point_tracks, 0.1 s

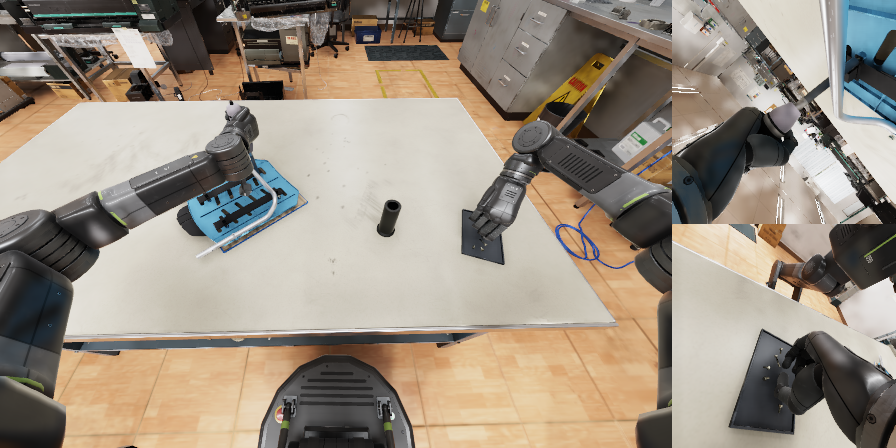R 375 19 572, -6 59 81, -50 68 -53, 0, tips 18 36 106, 19 58 108, 6 43 74, -10 40 66, -22 40 59. L -289 -266 600, -76 -47 45, -65 54 -54, 0, tips 36 -63 103, 20 -35 72, 5 -34 71, -9 -30 66, -21 -28 65. Base. Camera 1253, 0 -59 -81
0: (515.6, 198.9, 0.475)
1: (482.6, 227.8, 0.577)
2: (481.4, 233.2, 0.566)
3: (0.018, 0.036, 0.106)
4: (0.019, 0.058, 0.108)
5: (0.006, 0.043, 0.074)
6: (-0.010, 0.040, 0.066)
7: (-0.022, 0.040, 0.059)
10: (253.8, 136.6, 0.546)
11: (223.7, 124.7, 0.595)
12: (230.5, 122.5, 0.605)
13: (0.036, -0.063, 0.103)
14: (0.020, -0.035, 0.072)
15: (0.005, -0.034, 0.071)
16: (-0.009, -0.030, 0.066)
17: (-0.021, -0.028, 0.065)
base: (0.000, 0.000, 0.000)

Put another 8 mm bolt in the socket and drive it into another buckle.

0: (515.6, 198.8, 0.475)
1: (482.6, 227.7, 0.577)
2: (481.4, 233.2, 0.566)
10: (253.9, 136.6, 0.546)
11: (223.9, 124.7, 0.595)
12: (230.7, 122.5, 0.606)
13: (0.034, -0.065, 0.102)
14: (0.021, -0.045, 0.054)
15: (0.006, -0.045, 0.056)
16: (-0.011, -0.044, 0.054)
17: (-0.022, -0.041, 0.046)
